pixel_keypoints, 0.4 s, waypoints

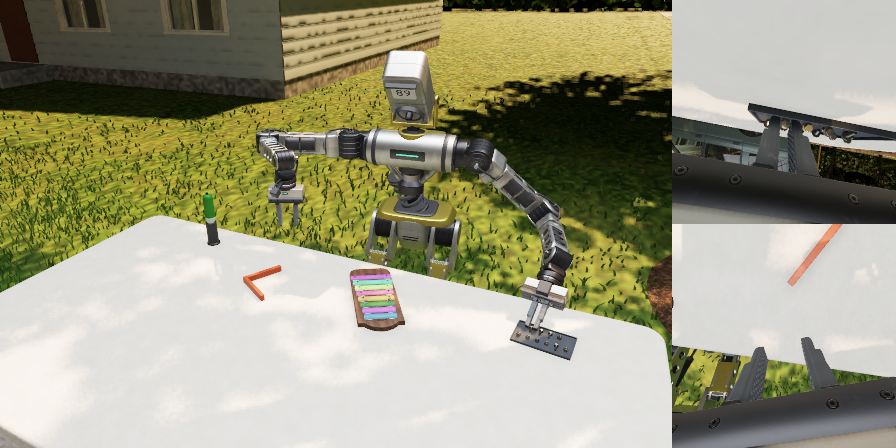R -157 -9 1611, 2 90 43, -100 -1 7, 40. L 525 268 1313, -48 80 -34, 80 24 -55, 11. Base. Camera 835, -2 -90 -43

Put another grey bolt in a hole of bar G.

L710581493699641495690636491 B500500500
